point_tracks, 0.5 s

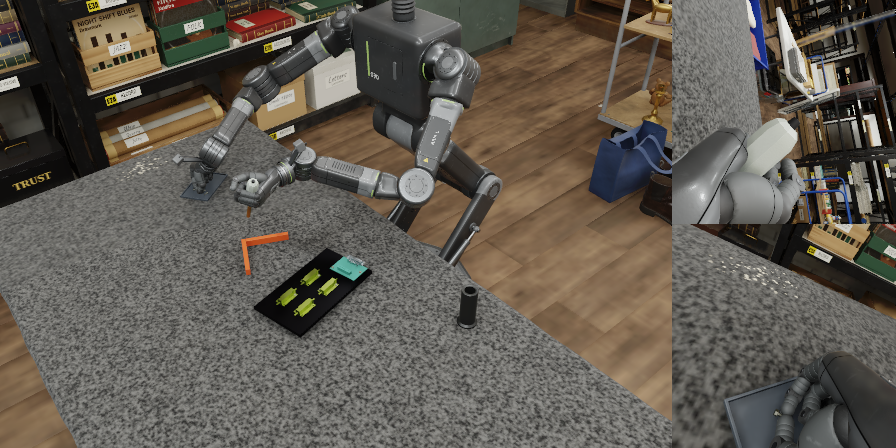R -441 -103 2061, -14 83 54, -43 -54 73, 0, tips 18 40 103, 20 54 105, 6 43 71, -10 40 63, -21 39 57. L -273 -96 1608, -98 -10 -20, -1 -87 50, 0, tips 34 -65 102, 20 -41 64, 5 -39 65, -10 -35 60, -22 -33 58. Base. Camera 1155, -5 -79 -61
0: (197.6, 157.3, 1.997)
1: (197.5, 192.3, 2.054)
2: (195.8, 189.1, 2.069)
3: (0.018, 0.040, 0.103)
4: (0.020, 0.054, 0.105)
5: (0.006, 0.043, 0.071)
6: (-0.010, 0.040, 0.063)
7: (-0.021, 0.039, 0.057)
10: (273.3, 189.9, 1.631)
11: (225.6, 181.2, 1.613)
12: (225.0, 187.9, 1.603)
13: (0.034, -0.065, 0.102)
14: (0.020, -0.041, 0.064)
15: (0.005, -0.039, 0.065)
16: (-0.010, -0.035, 0.060)
17: (-0.022, -0.033, 0.058)
base: (0.000, 0.000, 0.000)

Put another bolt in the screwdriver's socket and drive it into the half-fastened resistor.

0: (197.9, 156.1, 1.996)
1: (197.9, 191.1, 2.053)
2: (196.2, 188.0, 2.068)
3: (0.019, 0.050, 0.099)
4: (0.021, 0.046, 0.102)
5: (0.006, 0.044, 0.066)
6: (-0.010, 0.040, 0.058)
7: (-0.021, 0.040, 0.053)
10: (273.2, 189.4, 1.631)
11: (225.4, 180.9, 1.613)
12: (224.8, 187.7, 1.603)
14: (0.021, -0.047, 0.057)
15: (0.005, -0.047, 0.060)
16: (-0.011, -0.043, 0.054)
17: (-0.022, -0.039, 0.050)
